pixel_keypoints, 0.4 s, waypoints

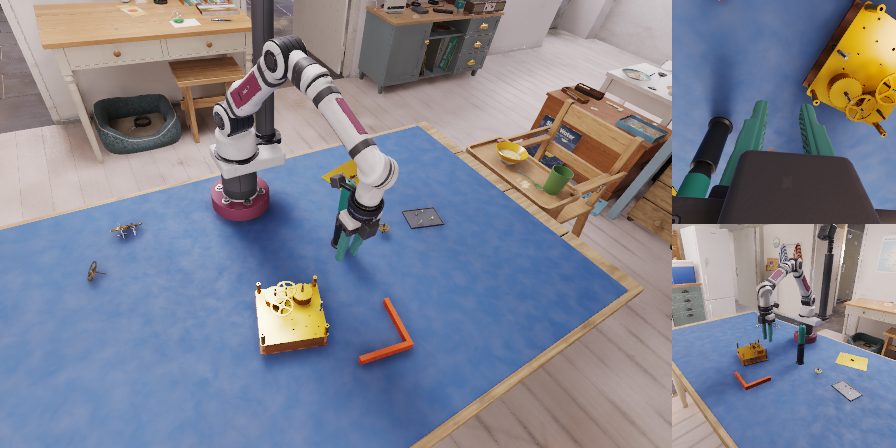R 24 64 857, -20 65 73, -80 32 -50, 28. Camera 812, 11 -71 -70

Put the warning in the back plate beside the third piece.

R556444622549494603538502613
